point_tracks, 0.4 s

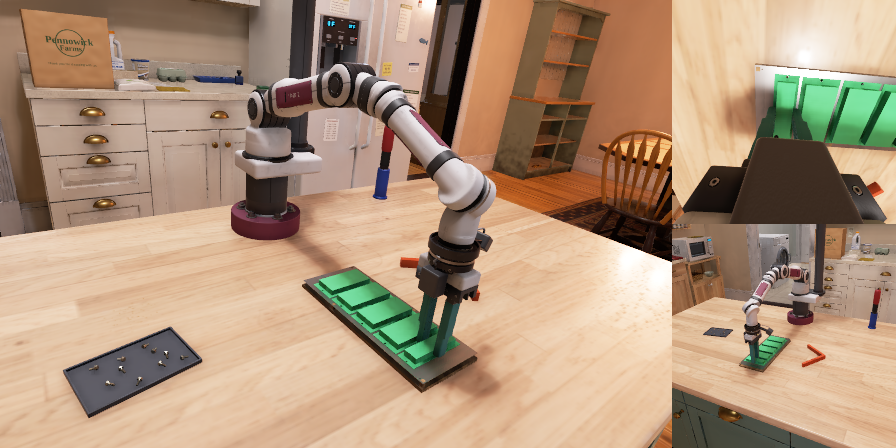R 147 181 634, -10 92 39, -59 -37 72, 23. Camera 431, 9 -92 -39
0: (446.4, 272.5, 0.588)
1: (441.4, 348.9, 0.619)
2: (420.2, 332.9, 0.650)

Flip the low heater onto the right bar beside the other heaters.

0: (446.2, 273.0, 0.588)
1: (445.2, 352.2, 0.614)
2: (416.6, 330.6, 0.656)
